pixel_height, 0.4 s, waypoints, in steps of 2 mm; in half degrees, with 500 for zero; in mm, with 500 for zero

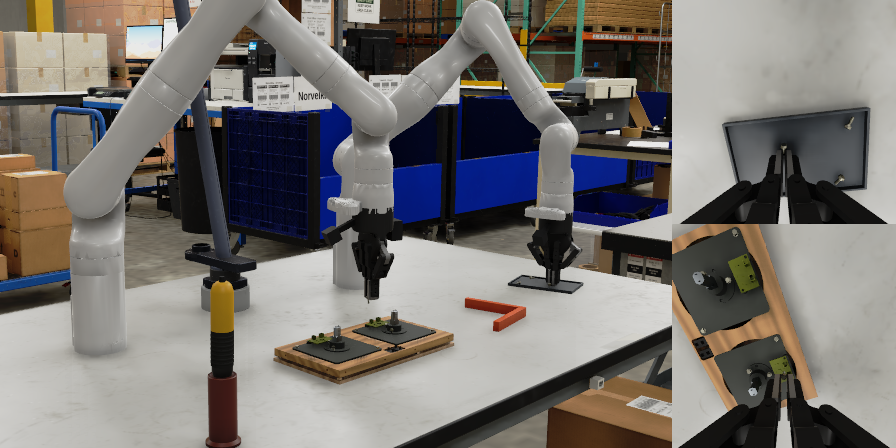R 68 411 1636, 0 100 0, -42 0 91, 6. L 498 487 2048, 0 100 0, -80 0 60, 2. Camera 1275, 0 18 98, 100 -1 0

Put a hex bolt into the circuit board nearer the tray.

R375285431501502501494 L552274393500499500498
